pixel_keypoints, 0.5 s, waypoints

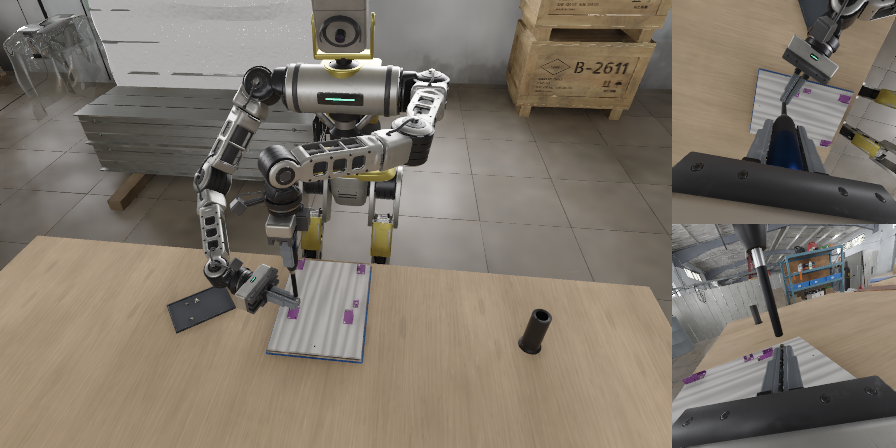R -96 179 980, 90 29 -32, -43 58 -69, 2. L -93 62 879, 3 77 63, 13 -63 76, 31. Base. Camera 1590, -3 -77 -63

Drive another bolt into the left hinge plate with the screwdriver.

R412580487459607502453621497 L448474499456538486453549513 B500500500
